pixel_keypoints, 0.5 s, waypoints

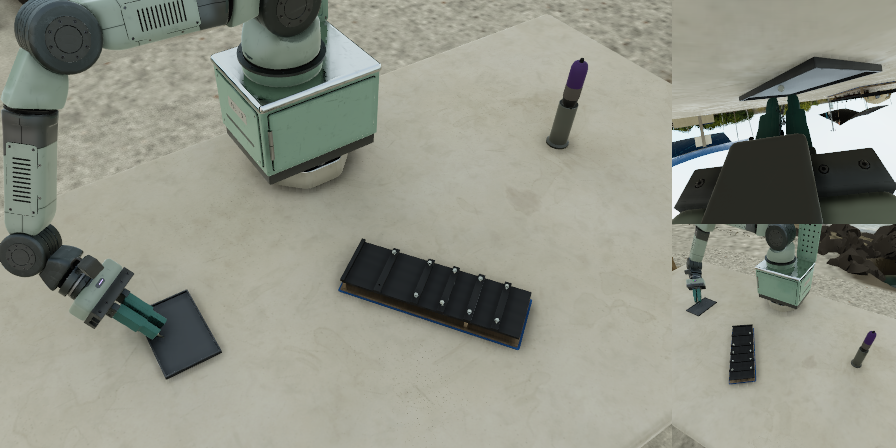R -295 165 1048, 79 57 21, 32 -68 66, 10. Camera 898, -1 -69 -72

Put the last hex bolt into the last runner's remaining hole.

R256596509315667509324645509
